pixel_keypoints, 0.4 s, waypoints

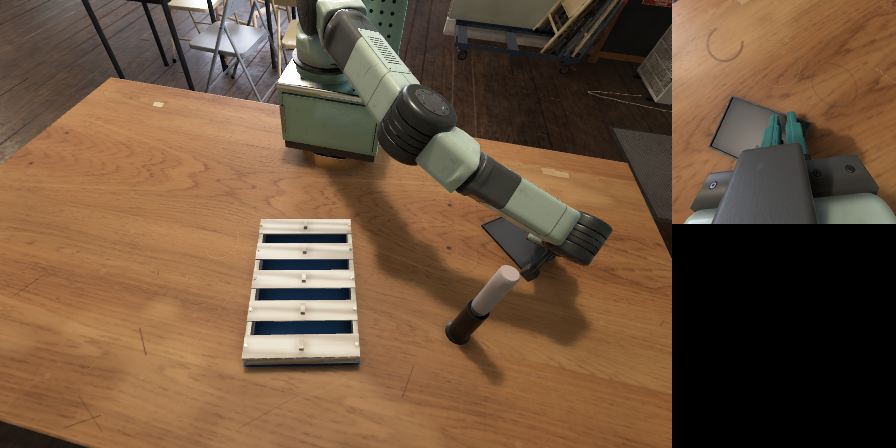R 478 37 769, 35 7 93, 81 47 -34, 11. Camera 651, 4 -61 -79

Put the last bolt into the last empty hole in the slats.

R706541531696526519709537518
